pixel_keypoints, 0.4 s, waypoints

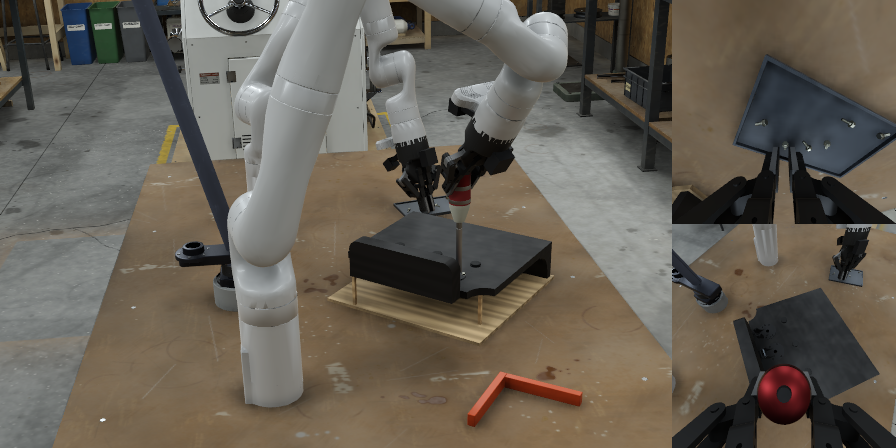R 212 -74 1575, -27 58 77, 85 -23 48, 37. L 205 -51 2136, 26 96 14, 73 -29 62, 10. Camera 814, -4 -92 -38

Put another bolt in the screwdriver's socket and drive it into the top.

R652355496612430498635421495 L575391501593464501584469501
